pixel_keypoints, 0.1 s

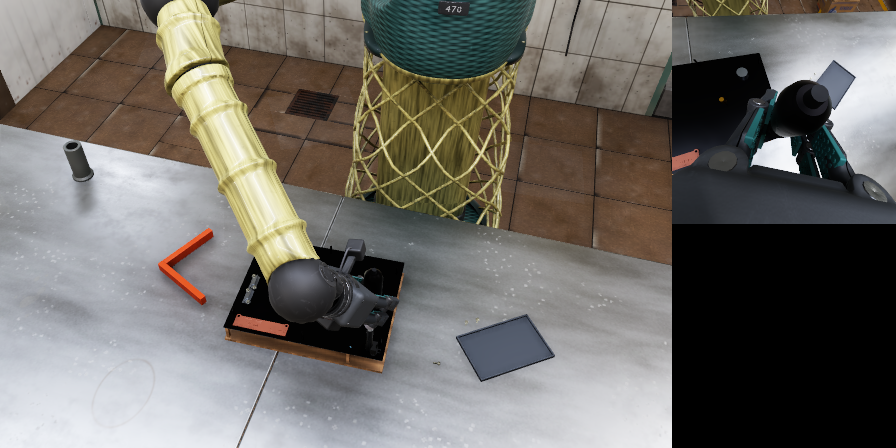R 62 126 1023, 45 18 87, 70 53 -48, 29. Base. Camera 1762, 0 -69 -73

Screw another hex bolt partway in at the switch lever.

R502604502531610494541621507 B500500500
